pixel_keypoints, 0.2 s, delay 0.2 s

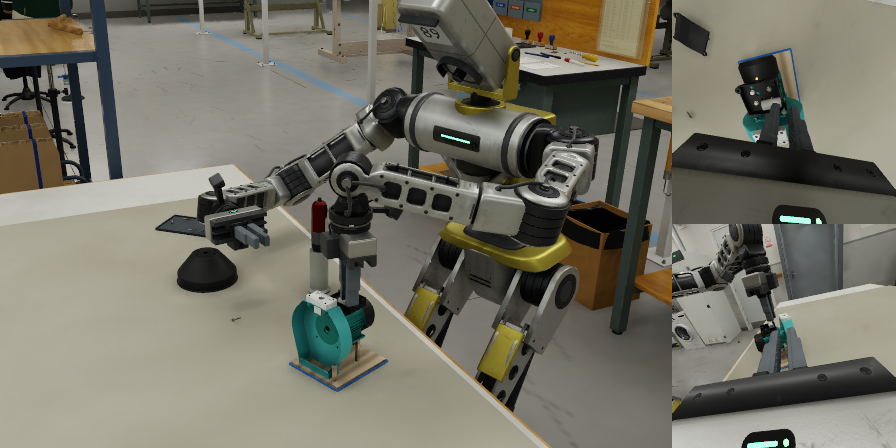R -140 30 1379, 54 29 -79, -84 20 -50, 10. L 22 117 1242, -1 93 38, 34 36 -87, 14. Base. Camera 724, 1 -93 -38

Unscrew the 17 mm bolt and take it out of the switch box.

R395495500 L513506501 B500500500
